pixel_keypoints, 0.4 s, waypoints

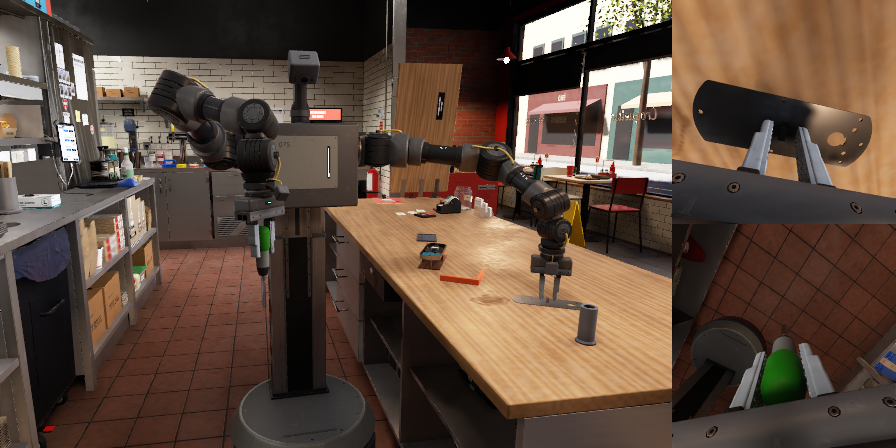R -164 58 1033, 3 98 17, -56 16 -81, 35. L 649 218 1415, 0 98 19, 93 7 -35, 26. Base. Camera 1272, 0 -98 -19

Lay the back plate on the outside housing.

R423456500429535487423538514 L713552501718610501701606501
